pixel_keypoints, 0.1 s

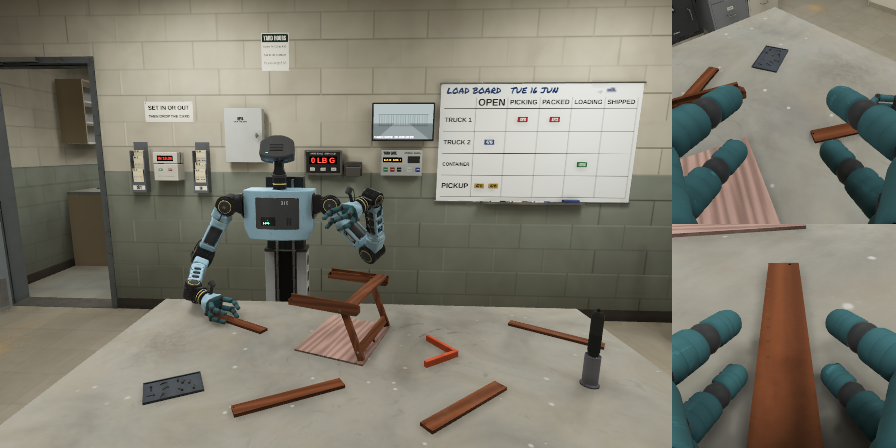R -396 337 1486, 81 33 -48, -55 15 -82, 46, tips 19 -31 131, 19 31 131, -19 31 131, -19 -31 131. L -11 -4 1439, -70 44 -56, -67 -14 73, 46, tips 19 31 131, 19 -31 131, -19 -31 131, -19 31 131. Base. Camera 625, 0 -98 -18

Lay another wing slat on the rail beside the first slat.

R373614501399630498388637504t500500500i500500500m500500500r500500500 L518476500489495503503499497t500500500i500500500m500500500r500500500 B500500500
